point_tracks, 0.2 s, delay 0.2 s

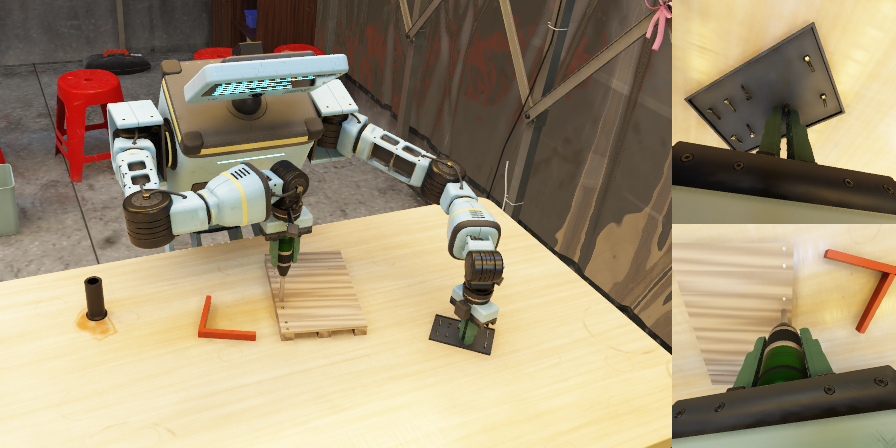R -121 80 1707, -8 84 53, -90 16 -40, 38. L 309 268 1745, -9 84 54, 53 50 -69, 8. Base. Camera 1150, 9 -84 -54
0: (285.5, 213.6, 1.644)
1: (294.5, 255.4, 1.719)
2: (271.3, 259.9, 1.696)
10: (475.0, 296.3, 1.681)
11: (469.1, 339.6, 1.735)
12: (461.4, 332.5, 1.755)
base: (0.000, 0.000, 0.000)

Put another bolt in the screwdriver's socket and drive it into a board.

0: (285.4, 214.9, 1.645)
1: (287.0, 257.9, 1.713)
2: (278.8, 259.5, 1.705)
10: (474.9, 297.0, 1.682)
11: (467.9, 339.3, 1.739)
12: (462.3, 334.2, 1.753)
